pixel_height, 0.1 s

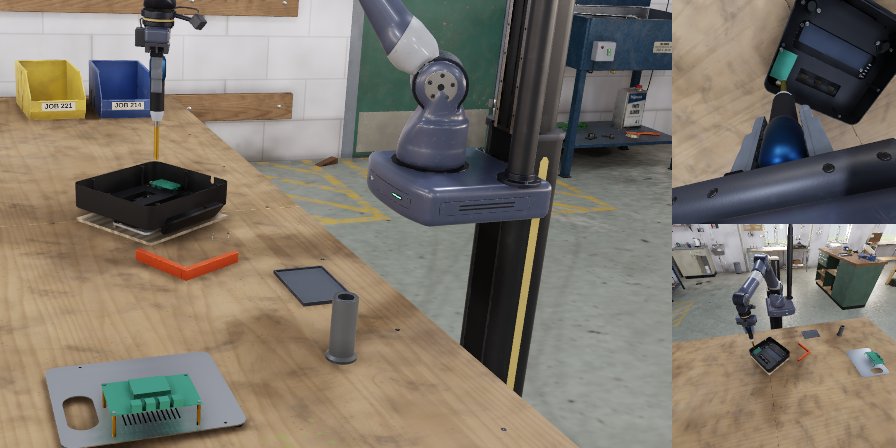R -338 408 1930, -1 100 -1, 13 0 -99, 35. Base. Camera 664, 3 33 94, 100 -8 0

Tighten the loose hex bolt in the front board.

R168086252500479500465
